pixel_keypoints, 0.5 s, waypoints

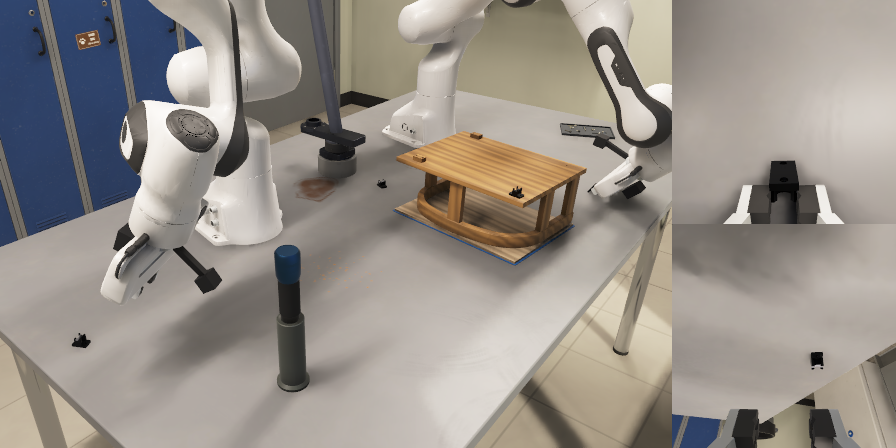R -294 87 913, -40 75 53, -27 46 -85, 28. L 627 -87 1425, -51 41 75, 67 -35 65, 14. Camera 620, 0 -88 -47

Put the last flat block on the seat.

R265551522257623517240650517 L806403498763439495759442501
